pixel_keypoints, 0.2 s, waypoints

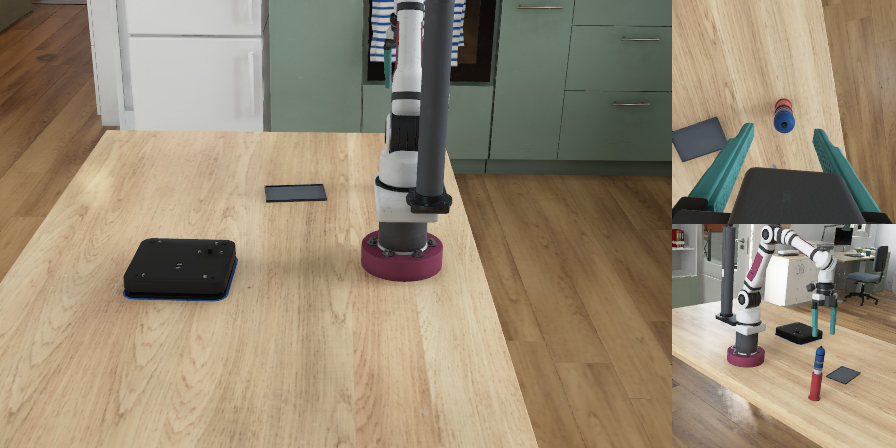R 162 -334 2286, 2 85 53, 95 14 -27, 64. Camera 893, 1 -91 -41

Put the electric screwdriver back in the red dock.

R567218500549286500583291499
